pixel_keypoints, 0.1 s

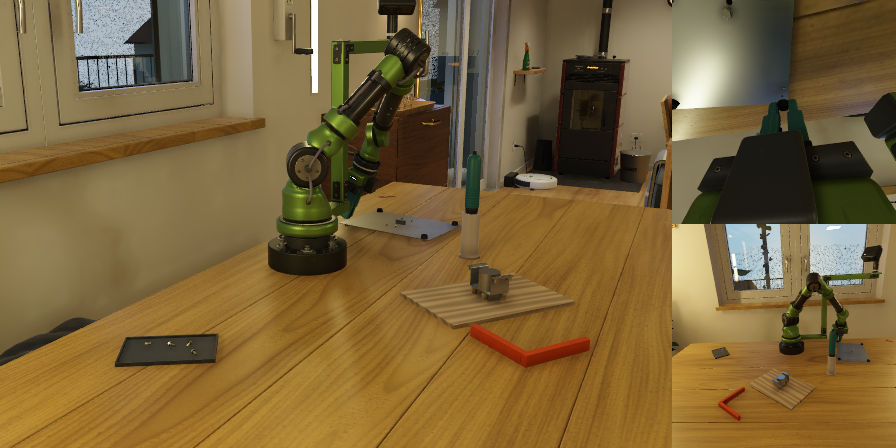R 27 -32 1852, -34 85 40, -44 23 -87, 14. Camera 1244, 1 -97 -26

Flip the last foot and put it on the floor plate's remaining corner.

R526419500511480497508482504
